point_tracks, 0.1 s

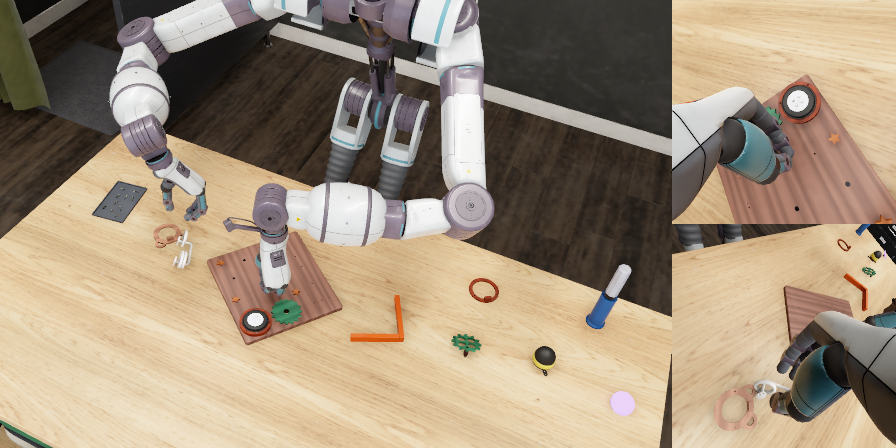R -406 -41 1742, -32 66 68, 94 28 17, 30, tips 22 32 153, 30 83 155, 6 83 154. L -177 139 1678, -25 30 92, -37 -91 19, 0, tips 21 -54 151, 29 -67 154, 6 -64 152. Base. Camera 2149, 5 -69 -72
0: (187.0, 174.4, 1.661)
1: (169.9, 204.4, 1.738)
2: (188.8, 209.9, 1.747)
3: (0.022, 0.032, 0.153)
4: (0.030, 0.083, 0.155)
5: (0.006, 0.083, 0.154)
10: (272.5, 267.0, 1.567)
11: (263.1, 274.7, 1.680)
12: (265.9, 282.0, 1.676)
13: (0.021, -0.054, 0.151)
14: (0.029, -0.067, 0.154)
15: (0.006, -0.064, 0.152)
base: (0.000, 0.000, 0.000)

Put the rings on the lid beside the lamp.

0: (190.1, 177.1, 1.667)
1: (171.7, 207.7, 1.741)
2: (191.0, 212.2, 1.753)
4: (0.030, 0.084, 0.155)
5: (0.006, 0.084, 0.155)
10: (272.4, 266.9, 1.567)
11: (263.0, 274.6, 1.679)
12: (265.8, 282.0, 1.675)
13: (0.023, -0.067, 0.146)
14: (0.029, -0.057, 0.150)
15: (0.006, -0.063, 0.152)
